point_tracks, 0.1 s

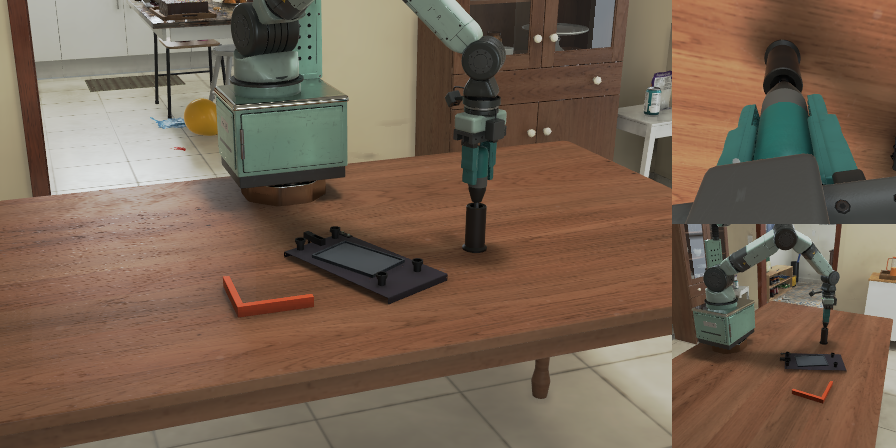R 271 -94 1763, 0 94 35, -76 23 -60, 37. Camera 685, -1 -94 -35
0: (480.1, 112.4, 1.721)
1: (486.8, 171.0, 1.780)
2: (466.9, 176.9, 1.746)

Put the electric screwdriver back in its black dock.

0: (479.9, 112.9, 1.721)
1: (480.3, 173.5, 1.769)
2: (473.3, 175.6, 1.757)
